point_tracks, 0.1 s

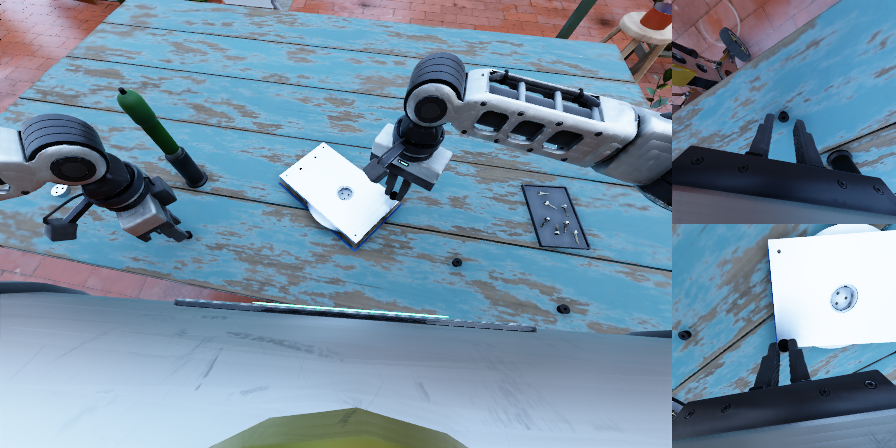R 115 -63 476, 0 44 90, -82 -51 25, 13. L -302 8 467, 0 43 90, -59 -73 35, 27. Base. Head 4 64. Camera 1226, 0 -44 -90
0: (412.1, 145.2, 0.369)
1: (402.3, 194.4, 0.472)
2: (387.0, 186.2, 0.480)
10: (126.5, 192.5, 0.359)
11: (170.4, 218.2, 0.475)
12: (179.4, 236.6, 0.459)
base: (0.000, 0.000, 0.000)
head: (0.070, 1.118)

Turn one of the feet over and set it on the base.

0: (411.1, 149.4, 0.381)
1: (398.6, 194.8, 0.486)
2: (389.6, 189.9, 0.491)
10: (126.4, 192.3, 0.359)
11: (170.4, 218.0, 0.475)
12: (179.4, 236.4, 0.458)
